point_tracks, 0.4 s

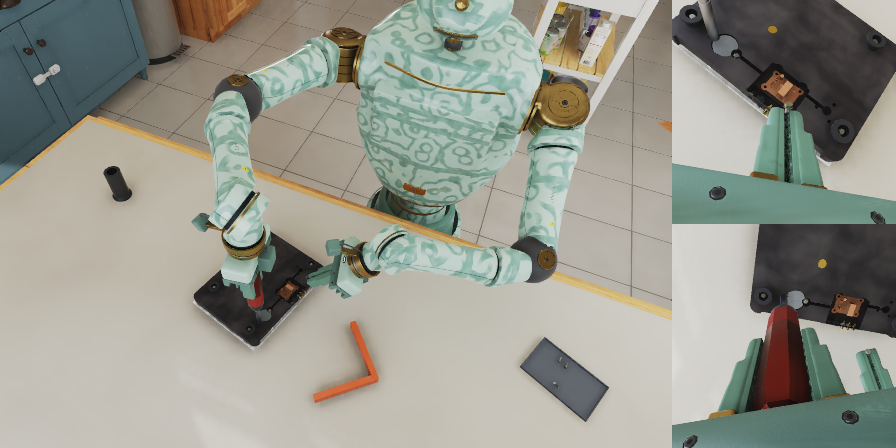R -153 110 848, -4 63 78, 22 -75 62, 30. L -45 117 971, -73 34 59, 15 -77 62, 3. Base. Camera 1671, 4 -63 -78
0: (244.8, 244.2, 0.755)
1: (247.2, 294.4, 0.833)
2: (256.1, 271.9, 0.864)
10: (357.0, 262.3, 0.900)
11: (314.6, 274.1, 0.978)
12: (312.6, 283.2, 0.964)
base: (0.000, 0.000, 0.000)

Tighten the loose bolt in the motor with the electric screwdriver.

0: (244.9, 246.3, 0.760)
1: (248.4, 293.6, 0.841)
2: (255.5, 275.7, 0.865)
10: (321.6, 260.5, 0.936)
11: (280.7, 270.1, 1.010)
12: (278.2, 279.9, 0.994)
